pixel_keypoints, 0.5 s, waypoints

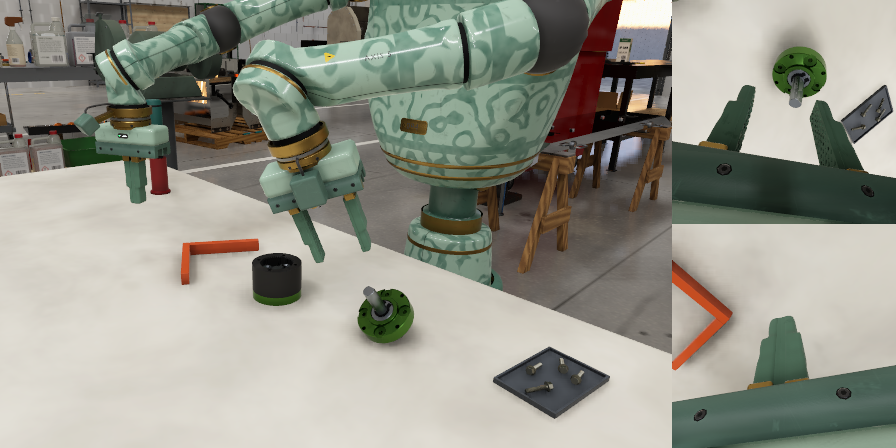R -341 -49 923, -3 94 33, -96 -11 24, 0. L 6 26 662, 33 84 42, 94 -24 -25, 50. Base. Camera 367, 3 -94 -33

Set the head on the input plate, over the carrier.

R296352500308457500298455500 L482431489547549479496567492
